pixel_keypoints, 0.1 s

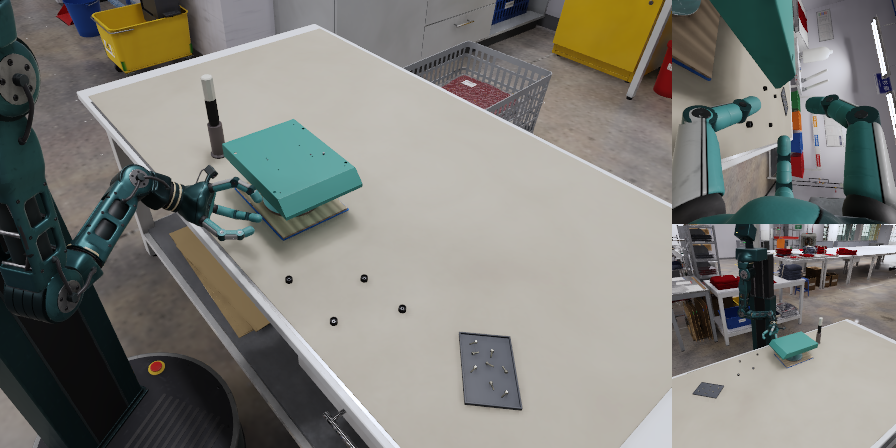R -171 -18 1066, 98 22 -1, 2 -12 -99, 59, tips 0 -39 151, 32 19 150, -32 19 150. Base. Camera 813, 1 -74 -67

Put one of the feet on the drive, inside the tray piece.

R365465493422497485417495503t500507498i491495497m509495497 B500500500
